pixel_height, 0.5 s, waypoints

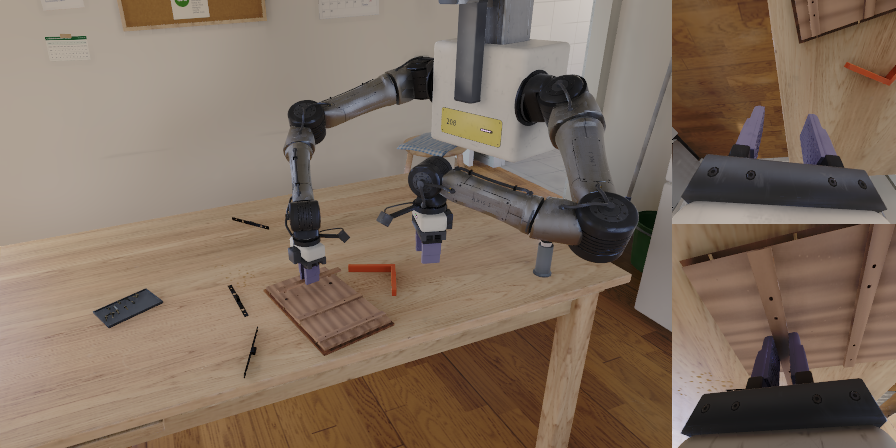R -100 704 1165, 0 100 0, 53 0 -85, 15. L 175 555 1004, -1 100 0, -8 0 100, 46. Base. Camera 763, -2 43 90, 100 4 0

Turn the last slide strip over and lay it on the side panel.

R310277053500500500485 L427250208500500500500 B500500500
